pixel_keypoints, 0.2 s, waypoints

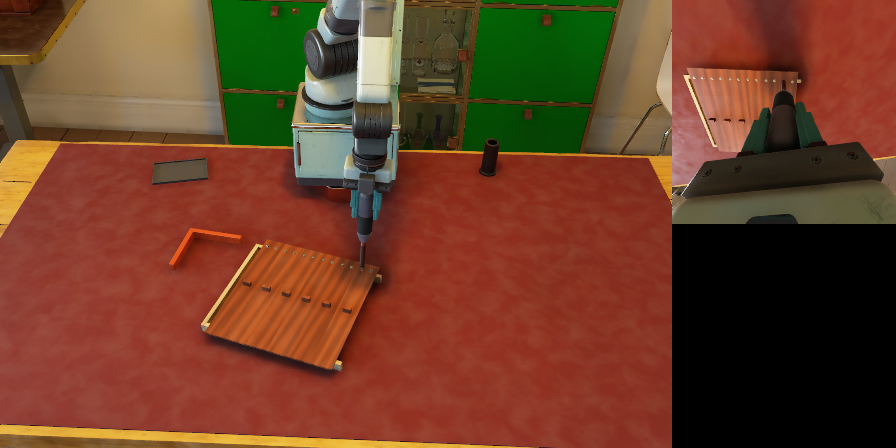R 63 -28 1483, -3 78 63, 99 11 -9, 34. Camera 1129, -1 -77 -64

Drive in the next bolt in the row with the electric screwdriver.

R529408500522477499532479501
